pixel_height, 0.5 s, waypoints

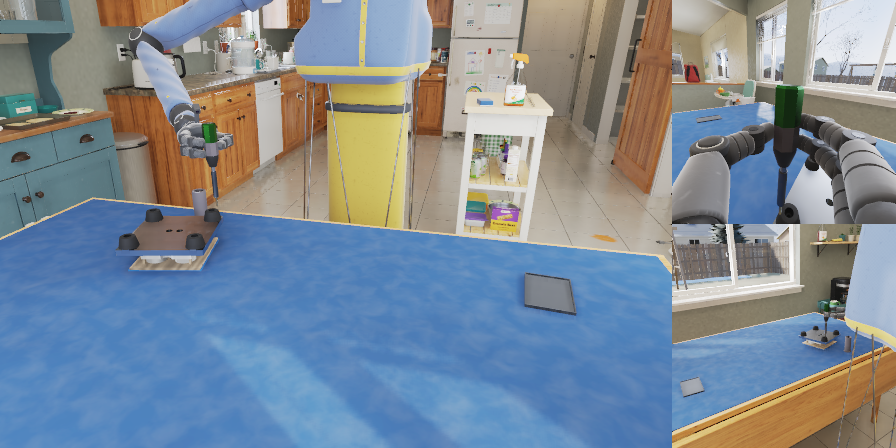R -317 271 1189, 48 2 -88, -88 0 -48, 25, tips 0 -22 174, 15 26 179, -15 26 179. Base. Camera 522, 0 38 93, 100 0 0

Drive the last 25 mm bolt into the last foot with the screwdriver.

R207146250500500500485t500528487i500475491m500477492 B500500500
